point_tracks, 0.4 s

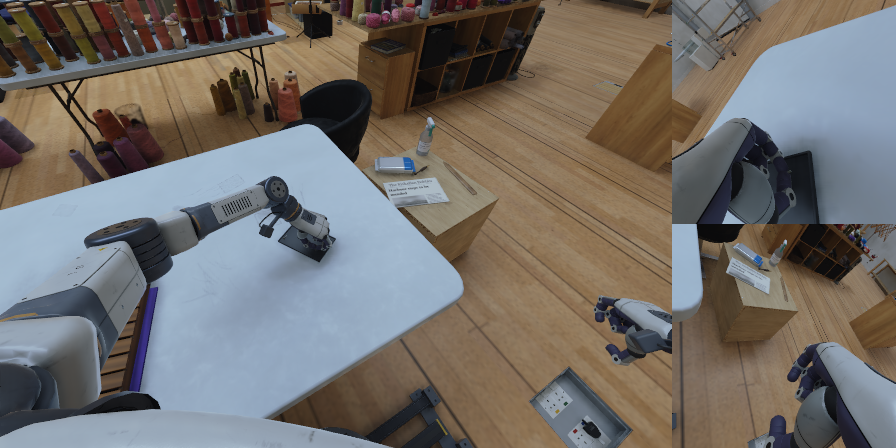R 516 216 546, 0 65 76, 21 -74 64, 26, tips 16 18 107, 16 76 107, 6 44 75, -10 40 66, -21 39 59. L -56 72 824, 4 65 75, -98 -10 14, 0, tips 18 -40 106, 19 -53 107, 7 -45 63, -10 -43 56, -22 -42 51. Base. Head 12 49. Camera 684, 0 -65 -76
0: (654.5, 308.4, 0.455)
1: (605.8, 346.7, 0.532)
2: (596.6, 322.9, 0.561)
3: (0.016, 0.018, 0.107)
4: (0.016, 0.076, 0.107)
5: (0.006, 0.044, 0.075)
6: (-0.010, 0.040, 0.066)
7: (-0.021, 0.039, 0.059)
10: (311.7, 220.5, 0.734)
11: (312.6, 247.3, 0.826)
12: (319.3, 248.0, 0.823)
13: (0.018, -0.040, 0.106)
14: (0.019, -0.053, 0.107)
15: (0.007, -0.045, 0.063)
16: (-0.010, -0.043, 0.056)
17: (-0.022, -0.042, 0.051)
base: (0.000, 0.000, 0.000)
head: (0.211, 0.862)

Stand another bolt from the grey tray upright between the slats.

3: (0.017, 0.018, 0.107)
5: (0.006, 0.044, 0.074)
6: (-0.010, 0.041, 0.066)
7: (-0.021, 0.040, 0.060)
13: (0.018, -0.044, 0.104)
14: (0.020, -0.047, 0.103)
15: (0.007, -0.044, 0.063)
17: (-0.021, -0.041, 0.051)
head: (0.209, 0.862)
